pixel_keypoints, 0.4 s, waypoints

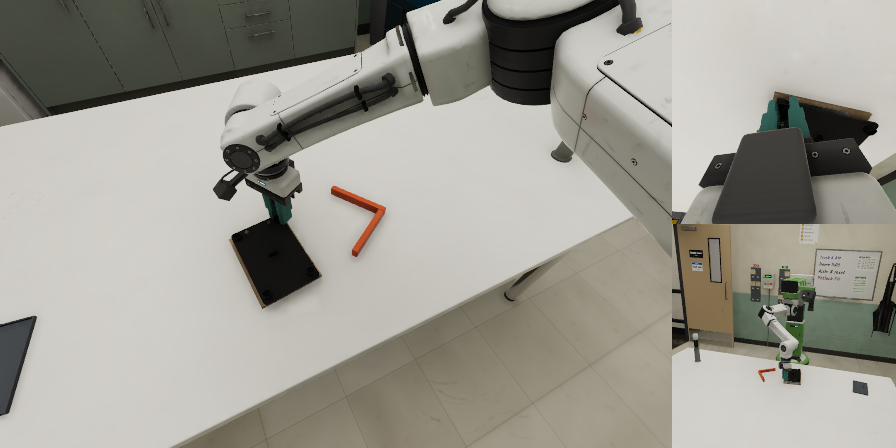R -113 -21 605, 0 61 79, 83 44 -34, 16. Base. Head -25 52. Camera 499, 0 -62 -79

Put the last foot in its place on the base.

R434416500435475504453491497 E500500
